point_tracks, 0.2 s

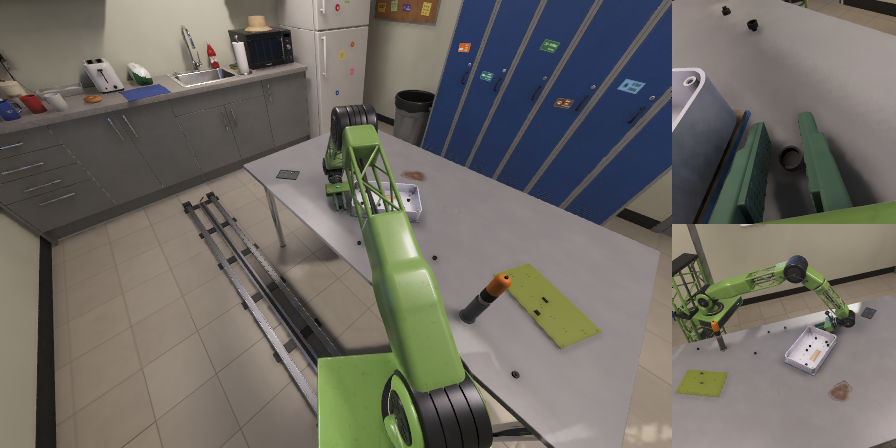R 27 -62 1080, 18 94 -27, -98 15 -14, 26. Base. Head -4 46. Camera 745, 0 -69 -72
0: (336.0, 186.7, 1.113)
1: (345.5, 209.0, 1.084)
2: (336.0, 210.4, 1.077)
base: (0.000, 0.000, 0.000)
head: (-0.069, 0.803)

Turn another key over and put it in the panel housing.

0: (336.2, 186.2, 1.108)
1: (345.5, 209.0, 1.084)
2: (336.0, 210.3, 1.077)
